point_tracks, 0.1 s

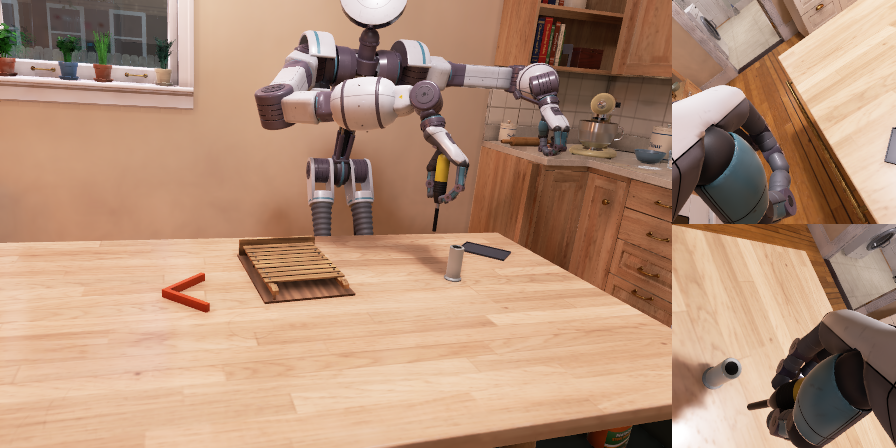R 269 -80 1397, -32 93 20, 75 37 -54, 20, tips 23 40 153, 33 81 154, 9 80 154. L 698 -222 1740, -8 95 29, -29 -30 91, 0, tips 24 -50 133, 28 -64 135, 9 -54 88. Base. Camera 539, 8 -95 -29
0: (453.3, 149.3, 1.373)
1: (430.5, 190.2, 1.408)
2: (443.6, 195.4, 1.386)
3: (0.023, 0.040, 0.153)
4: (0.033, 0.081, 0.154)
5: (0.009, 0.080, 0.154)
10: (554.3, 118.5, 1.705)
11: (545.2, 154.8, 1.749)
12: (549.2, 155.9, 1.730)
13: (0.024, -0.050, 0.133)
14: (0.028, -0.064, 0.135)
15: (0.009, -0.054, 0.088)
base: (0.000, 0.000, 0.000)

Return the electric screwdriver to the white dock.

0: (470.9, 153.1, 1.368)
1: (450.3, 194.7, 1.406)
2: (458.7, 198.2, 1.392)
3: (0.025, 0.061, 0.146)
4: (0.031, 0.069, 0.150)
5: (0.009, 0.069, 0.150)
10: (554.3, 118.4, 1.705)
11: (545.2, 154.8, 1.749)
12: (549.1, 155.9, 1.731)
13: (0.024, -0.051, 0.133)
14: (0.028, -0.064, 0.134)
